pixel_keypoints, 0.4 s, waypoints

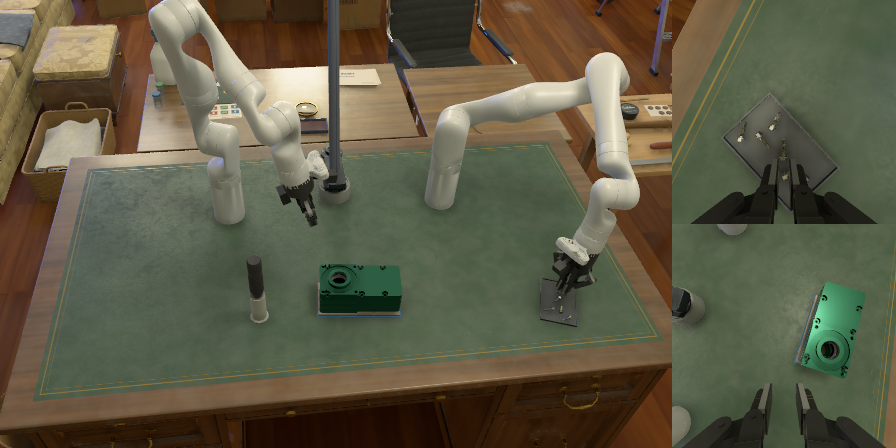R -67 -24 1578, 21 63 75, 33 68 -66, 25. L 613 161 1663, -14 75 65, -55 -60 58, 10. Camera 1349, 2 -70 -71

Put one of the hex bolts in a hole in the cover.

R509409501530451491530469490 L744541501722583501731594501
